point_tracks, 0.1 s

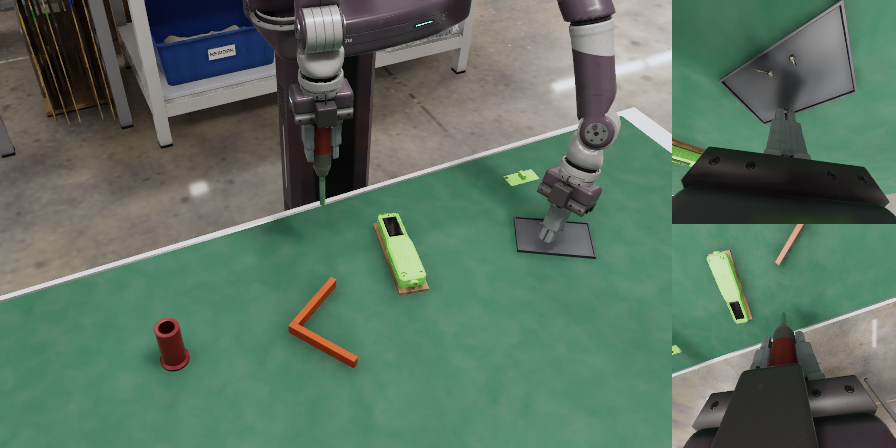R -24 -125 1120, -1 71 70, -97 16 -17, 32. L 406 19 1260, -22 83 52, 69 51 -52, 2. Base. Camera 1682, 1 -72 -69
0: (319.9, 88.2, 1.036)
1: (335.6, 146.8, 1.125)
2: (305.5, 151.2, 1.116)
10: (573.7, 178.6, 1.197)
11: (553.0, 235.8, 1.254)
12: (543.2, 229.9, 1.265)
base: (0.000, 0.000, 0.000)

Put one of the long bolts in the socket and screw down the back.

0: (319.8, 87.7, 1.036)
1: (332.7, 146.7, 1.123)
2: (308.4, 150.3, 1.116)
10: (577.6, 167.7, 1.180)
11: (556.6, 226.4, 1.236)
12: (546.1, 220.1, 1.248)
